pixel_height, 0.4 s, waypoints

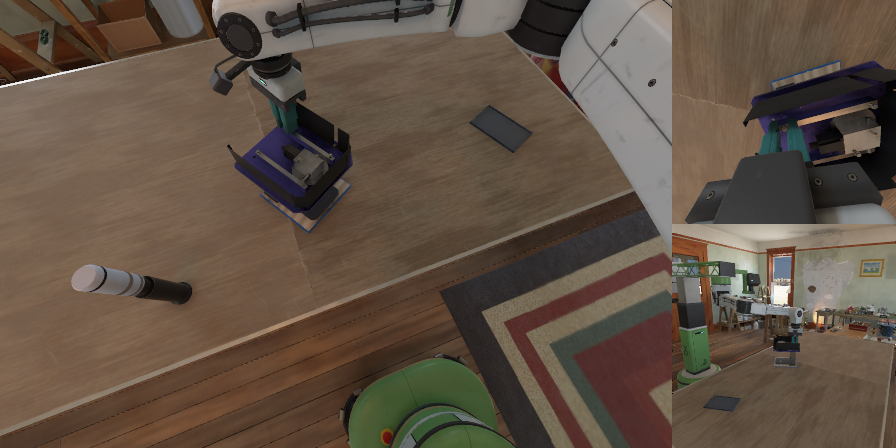R -102 393 381, 0 100 0, 71 0 -71, 14. Base. Head -20 68. Camera 551, 0 93 37, 100 0 0

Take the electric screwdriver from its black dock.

R275121182500498500545 B500500500 E499500
